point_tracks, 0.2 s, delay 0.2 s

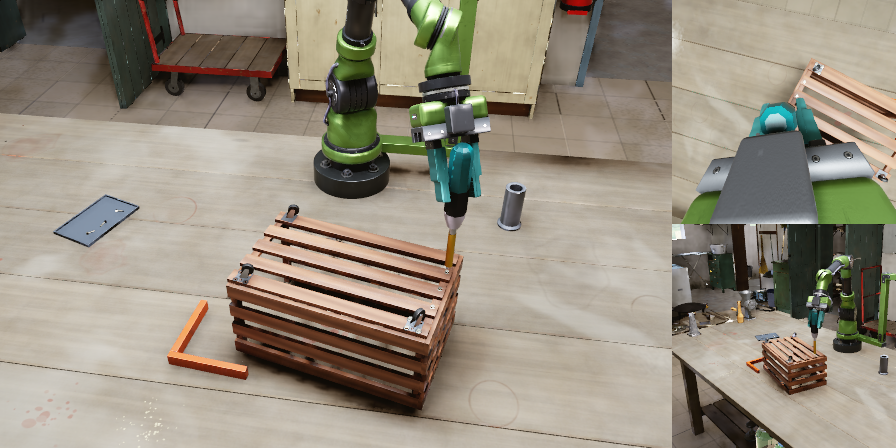R 167 -45 883, 15 98 12, -97 17 -20, 34. Camera 805, -1 -79 -61
0: (445.9, 101.7, 0.869)
1: (474.9, 186.7, 0.889)
2: (438.4, 192.9, 0.878)

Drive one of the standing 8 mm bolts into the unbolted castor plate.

0: (446.0, 102.5, 0.870)
1: (463.4, 189.4, 0.887)
2: (449.8, 191.6, 0.883)
